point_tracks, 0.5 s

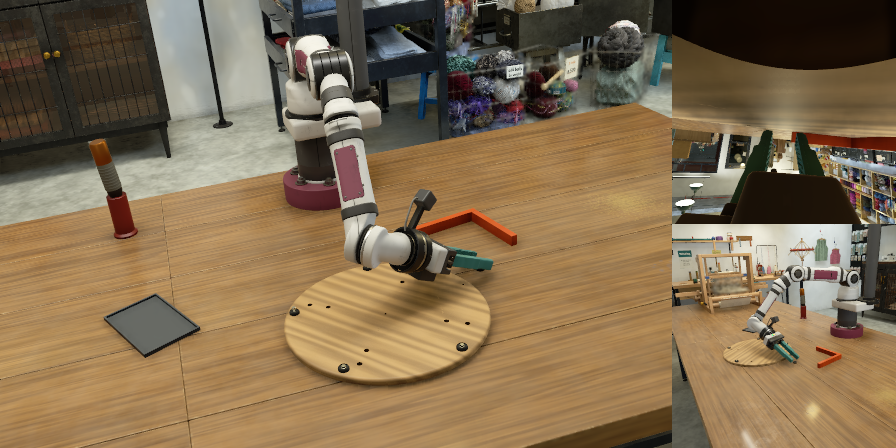R 231 59 1202, 77 12 62, -56 -31 76, 26. Camera 634, -10 -89 -45
0: (425.1, 251.8, 1.128)
1: (486.4, 263.9, 1.185)
2: (466.3, 254.0, 1.220)

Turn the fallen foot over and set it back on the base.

0: (424.8, 255.9, 1.131)
1: (485.9, 267.9, 1.188)
2: (465.9, 257.9, 1.224)
